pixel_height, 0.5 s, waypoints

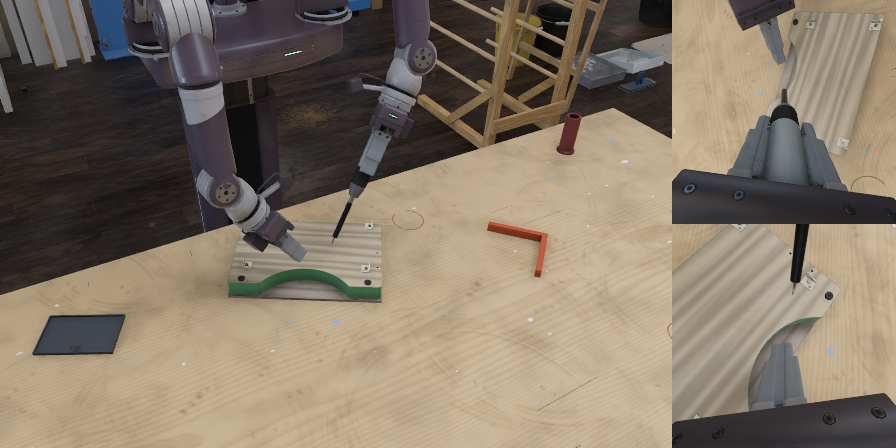R -81 793 914, 57 81 14, 63 -32 -71, 0. L 57 654 1009, -39 83 -39, -5 40 91, 32. Base. Camera 899, 0 62 78, 100 1 0

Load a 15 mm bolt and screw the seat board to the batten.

R301256092472441519500 L373176243504553460490 B500500500
